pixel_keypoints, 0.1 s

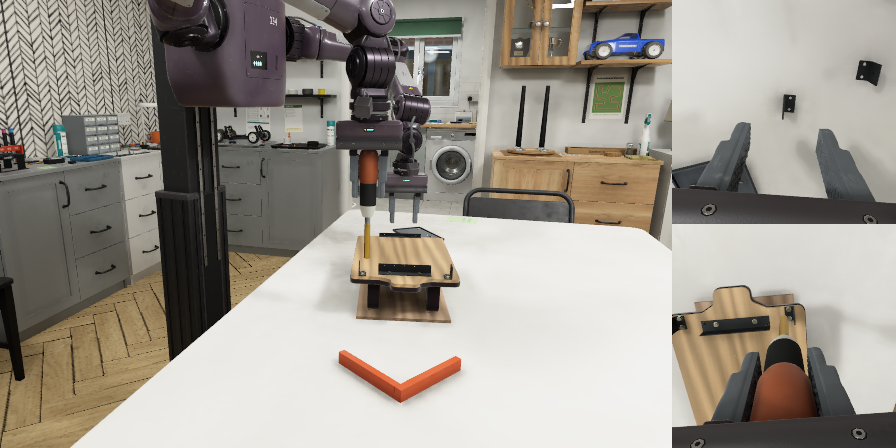R 57 -59 852, 0 97 24, -100 -3 9, 34. L 181 -15 1294, -1 97 25, -100 -1 1, 50. Base. Camera 395, 1 -97 -25

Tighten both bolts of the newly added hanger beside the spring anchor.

R529352497533455499522455496 L568424500 B500500500
